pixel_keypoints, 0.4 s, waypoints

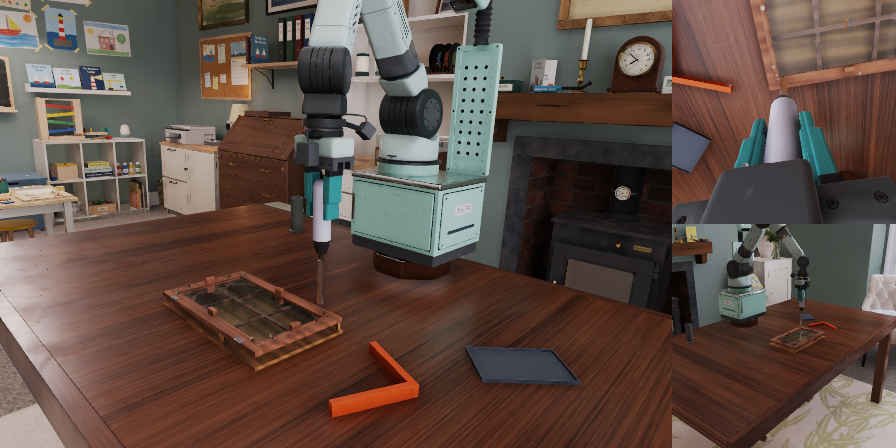R -23 -23 788, -3 97 25, -71 -20 68, 31. Camera 395, 3 -97 -25

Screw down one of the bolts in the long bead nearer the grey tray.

R487374503489483515481480488
